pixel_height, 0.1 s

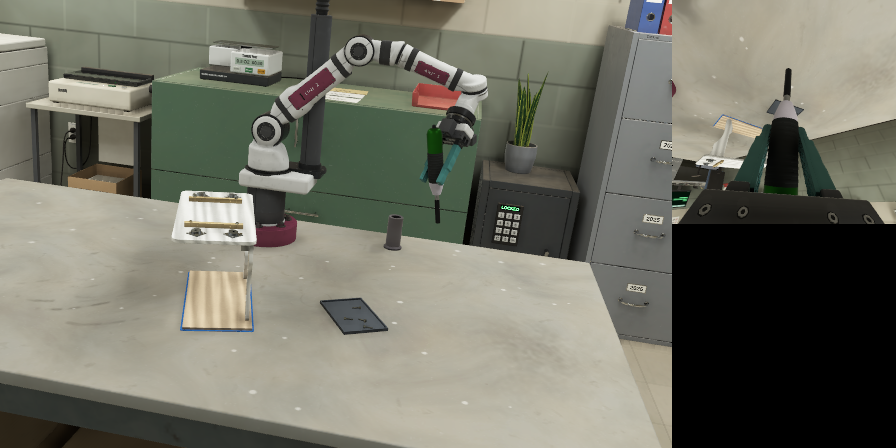R 257 414 1615, -36 79 -49, 72 -10 -69, 36. Camera 669, 3 32 95, 100 -9 0

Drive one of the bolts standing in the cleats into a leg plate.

R430178264498505497465
